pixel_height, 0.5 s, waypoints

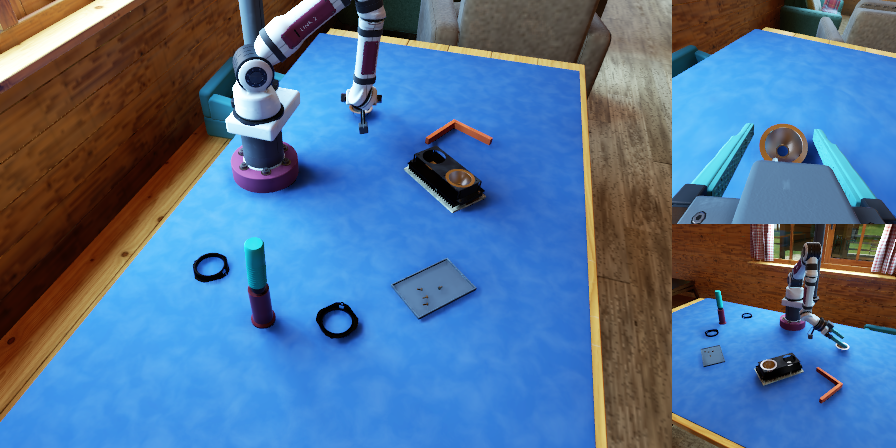R 75 759 1276, 3 55 84, 100 0 -4, 80. Camera 814, 0 71 71, 100 0 0

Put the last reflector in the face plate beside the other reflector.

R360093074497483491460
